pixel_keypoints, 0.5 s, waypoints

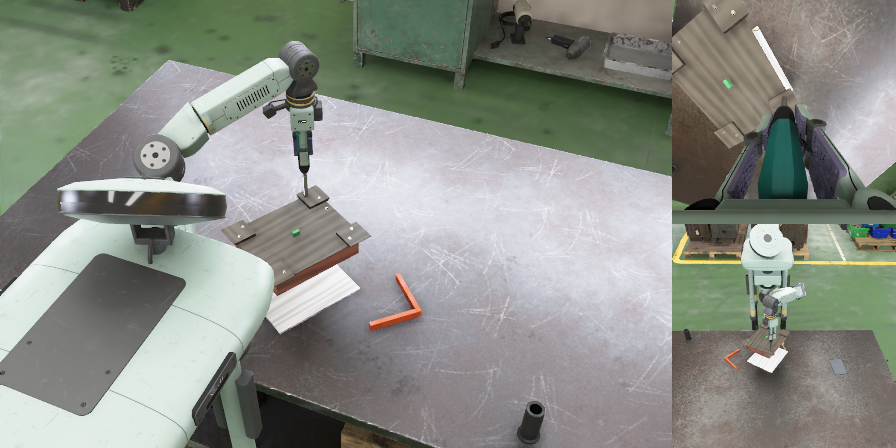R -76 -165 1801, 1 73 68, -9 -68 73, 27. Base. Camera 1448, -1 -73 -69

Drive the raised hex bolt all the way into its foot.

R465335504467402509466394498 B500500500
